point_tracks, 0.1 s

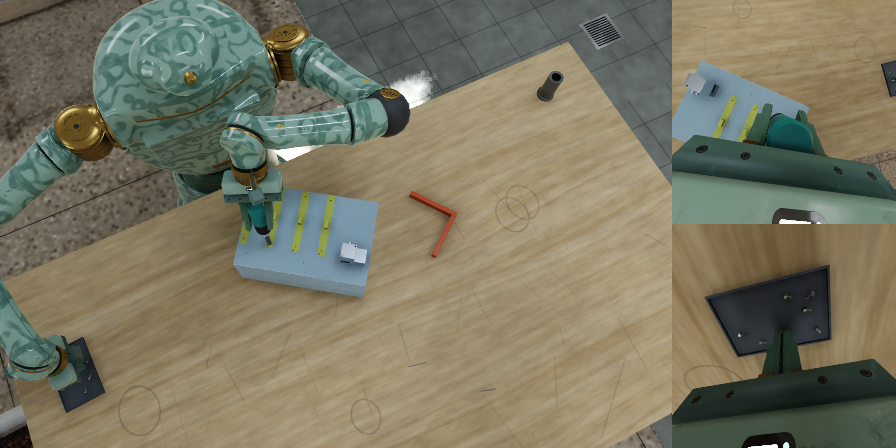R -608 334 1321, 1 31 95, -48 -83 28, 2. L -158 -1 1148, 3 76 65, -100 4 1, 33. Base. Camera 1384, 0 -32 -95
0: (52.7, 360.5, 1.207)
1: (79.4, 368.7, 1.318)
2: (76.2, 360.4, 1.324)
10: (250.4, 174.8, 1.070)
11: (245.3, 222.8, 1.148)
12: (271.2, 221.8, 1.148)
base: (0.000, 0.000, 0.000)

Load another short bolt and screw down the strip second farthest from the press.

0: (53.0, 360.8, 1.209)
1: (79.6, 368.6, 1.320)
2: (76.6, 361.0, 1.326)
10: (250.1, 177.0, 1.071)
11: (252.7, 223.8, 1.151)
12: (262.5, 223.5, 1.151)
